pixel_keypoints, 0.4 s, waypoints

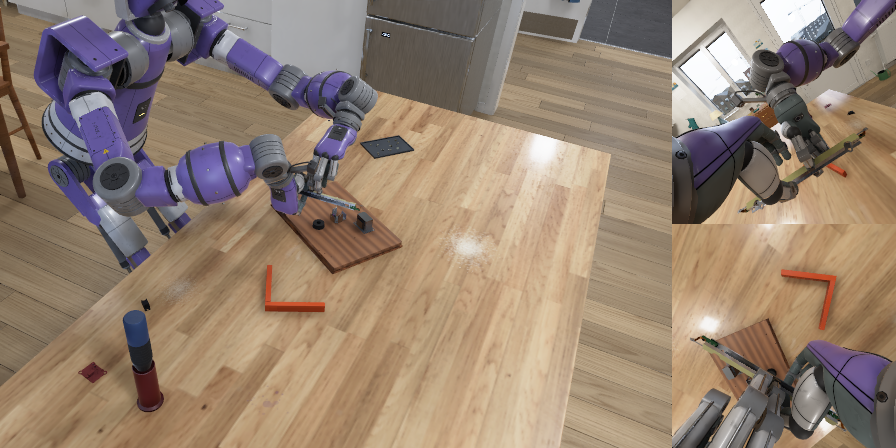R -69 -76 1347, 37 -23 90, -21 92 33, 2, tips 17 34 106, 18 57 108, 6 45 63, -11 43 56. L -36 -89 1312, -19 91 37, 33 -30 90, 32, tips 15 -23 124, 24 -70 125, 6 -71 126, -10 -40 66. Base. Camera 1717, 8 -78 -62

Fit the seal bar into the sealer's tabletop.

R446465500470445501468454499t501506497i502490494m500500500r500500500 L491375505485447505477455505t500500500i500500499m501500500r500501499 B500500500
